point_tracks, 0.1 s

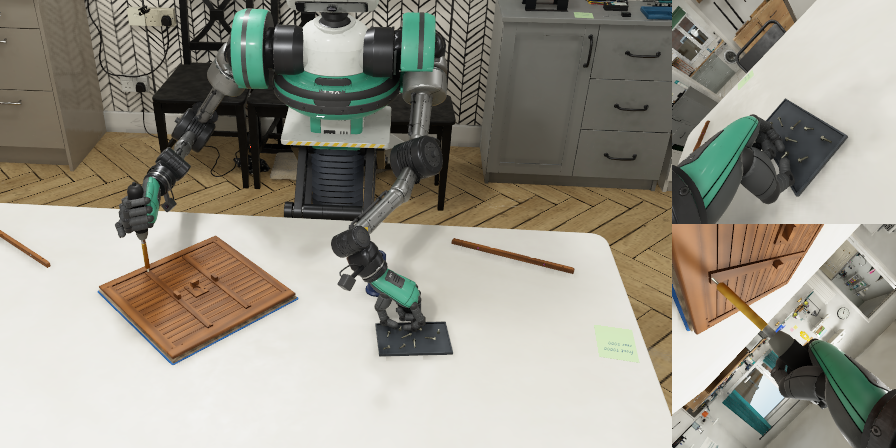R -478 1 1607, -83 33 -45, 56 60 -57, 0, tips 36 65 102, 20 37 70, 5 35 71, -9 29 68, -21 28 67. L 135 221 1578, 5 85 52, -96 -11 27, 2, tips 17 -35 106, 18 -60 108, 6 -44 74, -10 -40 66, -21 -39 60. Base. Camera 1027, 0 -85 -53
0: (161.7, 205.2, 1.661)
1: (107.2, 220.7, 1.612)
2: (110.8, 226.4, 1.601)
3: (0.036, 0.065, 0.102)
4: (0.020, 0.037, 0.070)
5: (0.005, 0.035, 0.071)
6: (-0.009, 0.029, 0.068)
7: (-0.021, 0.028, 0.067)
10: (399.4, 282.2, 1.516)
11: (394.5, 328.4, 1.581)
12: (405.0, 330.0, 1.575)
13: (0.017, -0.035, 0.106)
14: (0.018, -0.060, 0.108)
15: (0.006, -0.044, 0.074)
16: (-0.010, -0.040, 0.066)
17: (-0.021, -0.039, 0.060)
base: (0.000, 0.000, 0.000)

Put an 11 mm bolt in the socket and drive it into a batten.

0: (161.7, 205.6, 1.661)
1: (107.3, 221.4, 1.613)
2: (110.9, 227.0, 1.602)
3: (0.034, 0.071, 0.099)
4: (0.019, 0.043, 0.055)
5: (0.005, 0.042, 0.053)
6: (-0.010, 0.040, 0.051)
7: (-0.023, 0.041, 0.047)
10: (399.6, 283.4, 1.518)
11: (394.8, 329.4, 1.584)
12: (405.5, 331.0, 1.578)
13: (0.018, -0.034, 0.107)
16: (-0.010, -0.041, 0.066)
17: (-0.021, -0.039, 0.059)
